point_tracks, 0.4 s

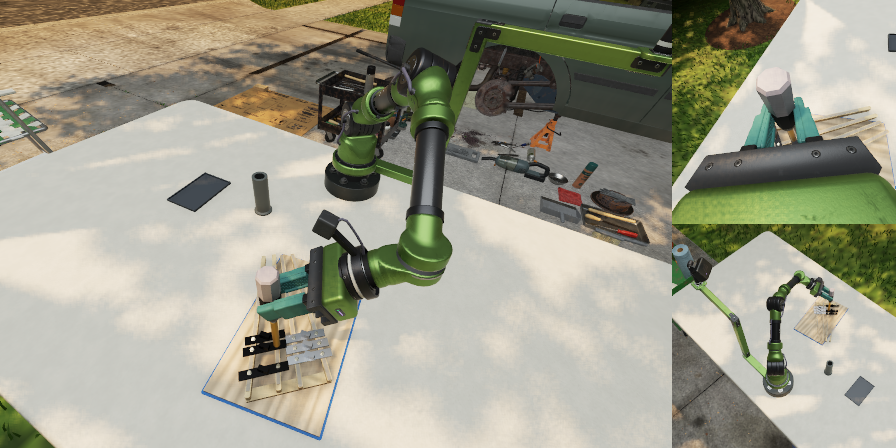R -92 108 431, -90 32 30, -1 -70 72, 29. Camera 562, 8 -72 -69
0: (347.1, 276.1, 0.395)
1: (268.2, 314.1, 0.413)
2: (273.1, 283.9, 0.449)

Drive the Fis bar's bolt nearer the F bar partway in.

0: (346.8, 277.0, 0.397)
1: (269.9, 305.5, 0.426)
2: (271.9, 293.0, 0.441)
